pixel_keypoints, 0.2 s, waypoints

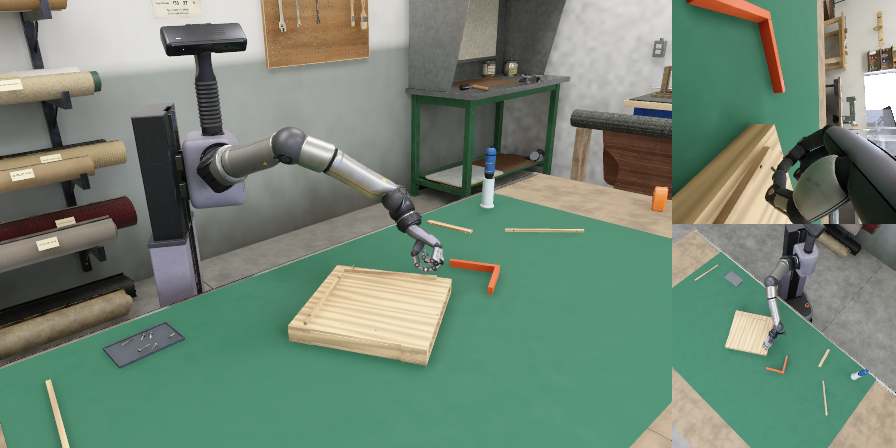R 221 118 1292, -13 99 -9, 93 9 -35, 0, tips 15 34 90, 16 45 91, 5 36 58, -8 35 52. Base. Camera 654, -4 -93 -37

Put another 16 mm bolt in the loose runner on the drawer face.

R595500511584569501592571501t500501499i500498499m500500500r500500499 B500500500
